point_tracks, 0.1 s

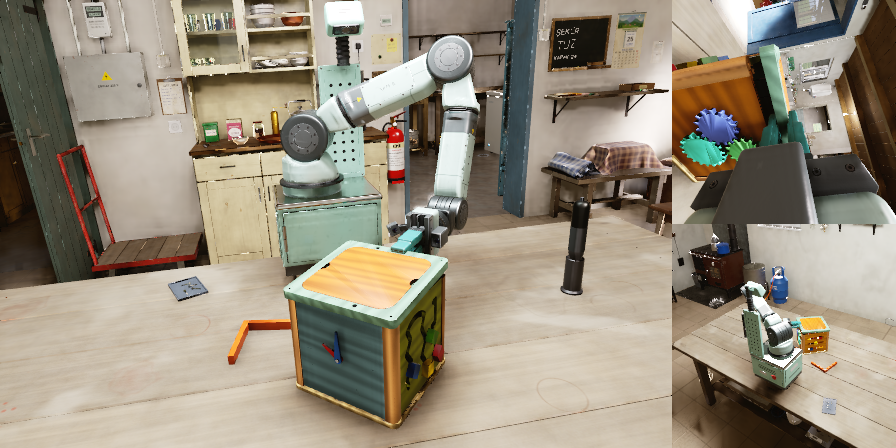R 119 55 837, -57 36 -74, -10 -92 -37, 14. Camera 536, -6 -94 -33
0: (426.9, 229.0, 0.926)
1: (400.0, 261.5, 0.843)
2: (399.2, 244.8, 0.830)

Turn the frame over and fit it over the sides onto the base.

0: (426.7, 228.9, 0.928)
1: (399.6, 257.5, 0.843)
2: (399.2, 247.8, 0.836)
